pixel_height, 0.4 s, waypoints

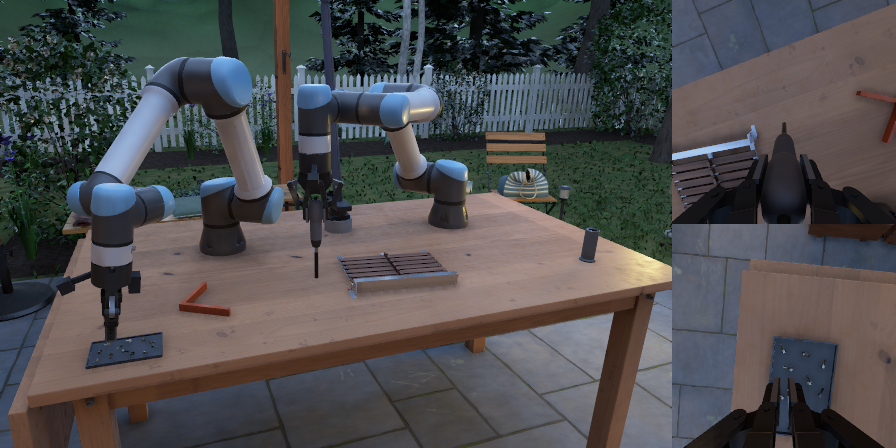R -457 538 907, -13 99 -6, -41 0 91, 8. L -46 368 1163, 1 100 0, -100 1 1, 34. Camera 612, 0 32 95, 100 -1 0

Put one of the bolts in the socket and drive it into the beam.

R104326071499590509501 L315211245500500500490
